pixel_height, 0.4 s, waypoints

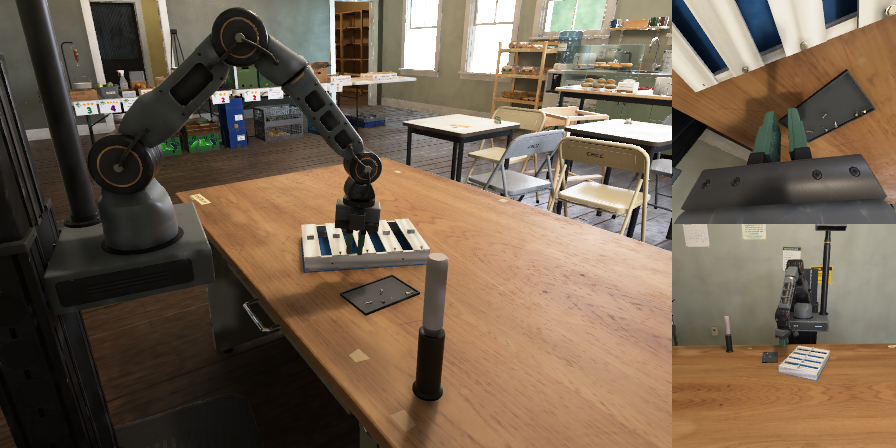R 34 426 902, -9 100 -4, 99 8 -7, 13. Base. Camera 514, -1 38 93, 100 2 0

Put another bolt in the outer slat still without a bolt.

R370256080441514507500 B500500500
